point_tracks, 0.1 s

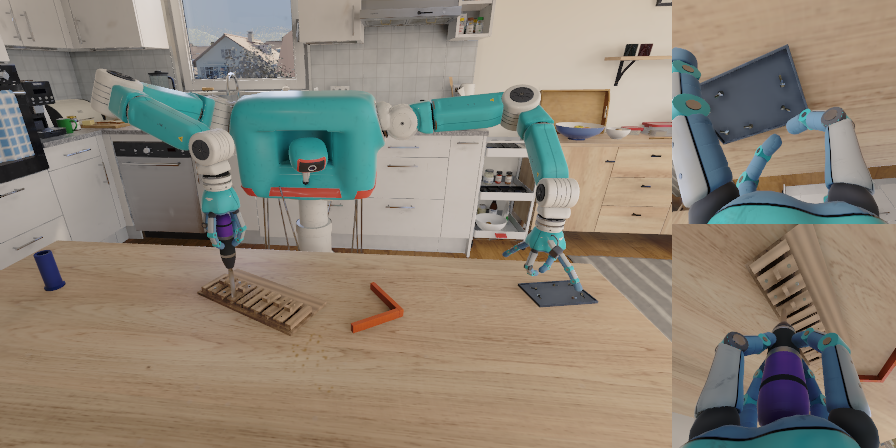R -252 37 833, 2 92 39, 95 10 -28, 29, tips 0 -21 123, 20 0 122, 0 21 122, -21 0 122. L 508 125 912, 2 92 39, -87 21 -44, 13, tips 0 13 111, 96 0 108, 0 -13 111, -96 0 109. Base. Camera 535, -2 -92 -40
0: (217.7, 189.2, 0.786)
1: (216.1, 238.1, 0.839)
2: (234.5, 240.4, 0.826)
3: (0.000, -0.021, 0.123)
4: (0.020, 0.000, 0.122)
5: (0.000, 0.021, 0.122)
6: (-0.021, 0.000, 0.122)
10: (547.0, 229.2, 0.865)
11: (532.9, 274.5, 0.905)
12: (541.1, 271.0, 0.920)
13: (0.000, 0.013, 0.111)
14: (0.096, 0.000, 0.108)
15: (0.000, -0.013, 0.111)
16: (-0.096, 0.000, 0.109)
base: (0.000, 0.000, 0.000)

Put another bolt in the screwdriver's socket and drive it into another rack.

0: (217.9, 190.7, 0.788)
1: (219.1, 239.7, 0.839)
2: (231.8, 241.4, 0.830)
3: (0.001, 0.002, 0.110)
4: (-0.009, -0.003, 0.104)
5: (0.001, -0.011, 0.101)
6: (0.009, -0.003, 0.103)
10: (547.0, 229.3, 0.865)
11: (532.9, 274.5, 0.905)
12: (541.0, 271.1, 0.919)
14: (0.096, 0.000, 0.109)
base: (0.000, 0.000, -0.001)
